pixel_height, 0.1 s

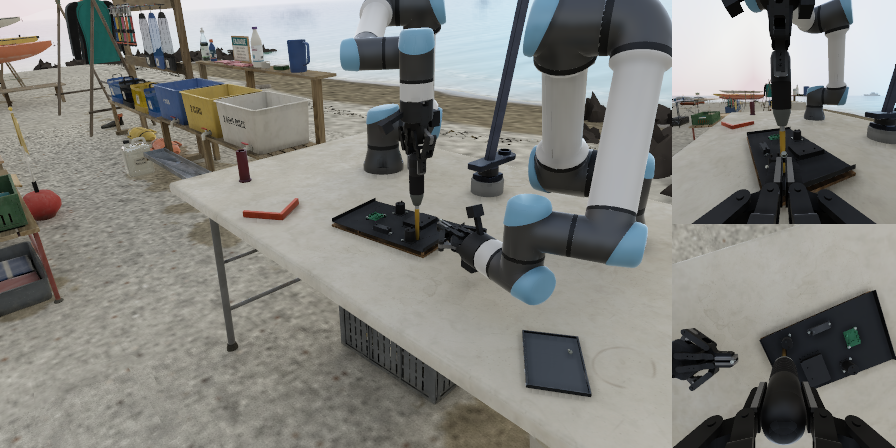R 171 366 1136, 1 100 -1, -39 1 92, 36. L 224 494 1026, -39 0 92, 92 0 39, 2. Camera 590, -2 41 91, 100 6 0

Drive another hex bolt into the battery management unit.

R415162221501500501485 L445228096500500500501
